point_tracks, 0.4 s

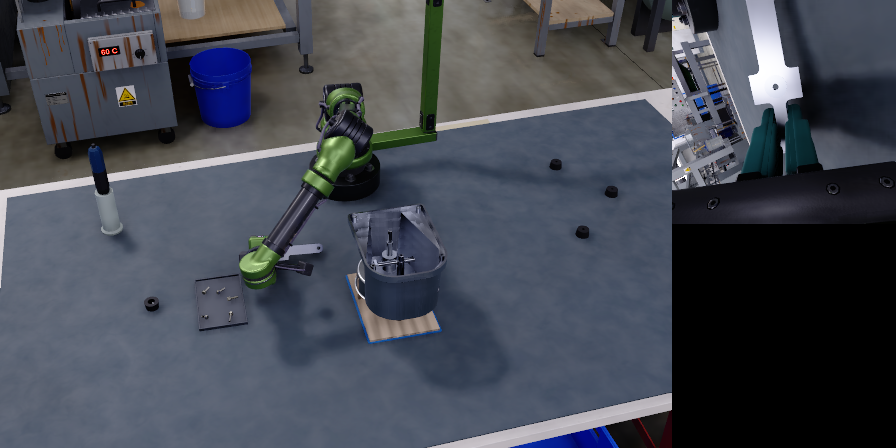R -148 60 1826, -1 -12 99, 4 99 12, 10. Camera 1209, -2 -78 -62
0: (260.9, 260.5, 1.707)
1: (264.9, 244.1, 1.824)
2: (265.6, 258.2, 1.828)

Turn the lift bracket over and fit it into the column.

0: (260.4, 225.6, 1.678)
1: (264.2, 230.2, 1.798)
2: (265.8, 239.5, 1.795)
